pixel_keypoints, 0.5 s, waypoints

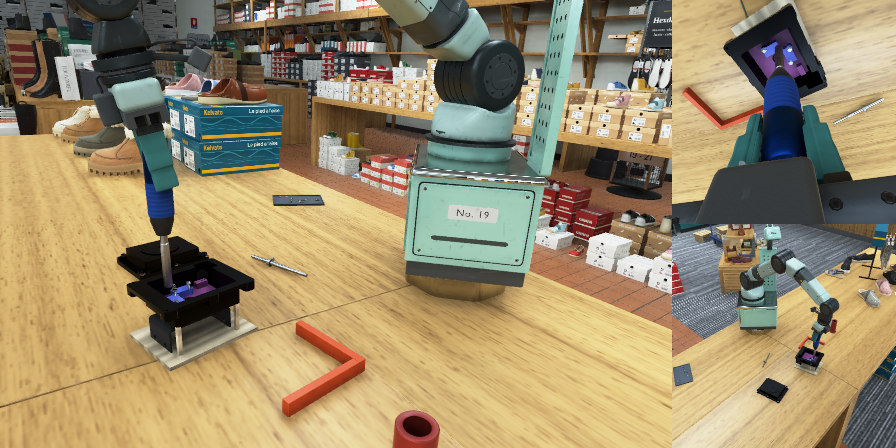R -228 -63 613, 15 90 42, -49 -30 82, 34. Camera 389, 4 -95 -32

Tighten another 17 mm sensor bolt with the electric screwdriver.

R299290504332434510326423497
